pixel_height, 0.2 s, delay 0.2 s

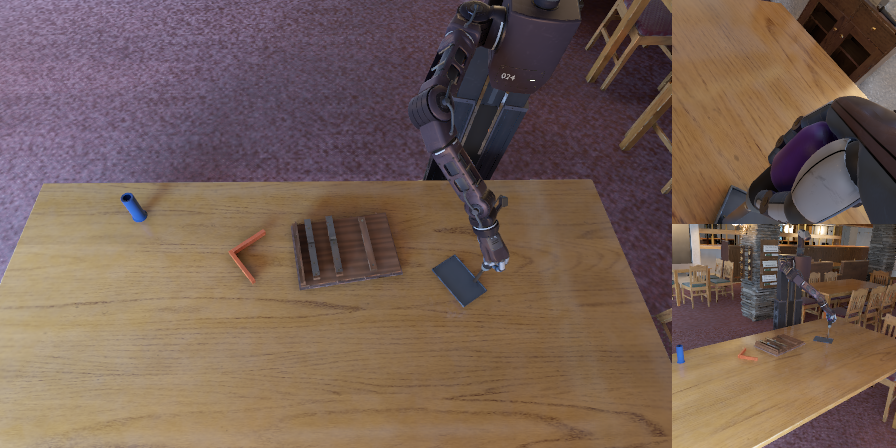R 452 1026 522, 13 99 7, 44 0 -90, 22, tips 13 21 104, 19 53 104, 5 57 105, -8 36 47, -18 35 43. Base. Camera 1180, 1 85 52, 100 -2 0

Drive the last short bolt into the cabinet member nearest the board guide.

R499264155500529500485t500515496i499494498m500493498r500500500l500500500 B500500500
